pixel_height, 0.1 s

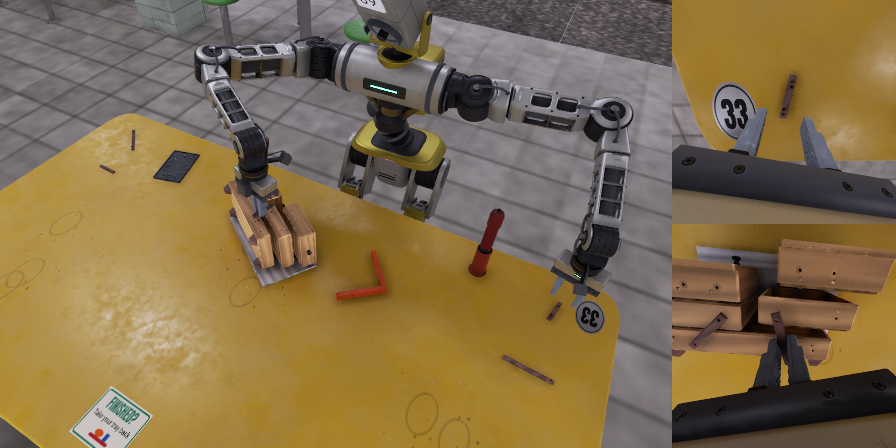R -193 839 837, -1 100 0, 70 0 -71, 10. L 567 949 646, 1 100 1, -73 0 68, 42. Base. Camera 1008, 0 73 68, 100 0 0

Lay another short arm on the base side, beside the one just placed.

R260210162500500500490 L562297047500500500484 B500500500
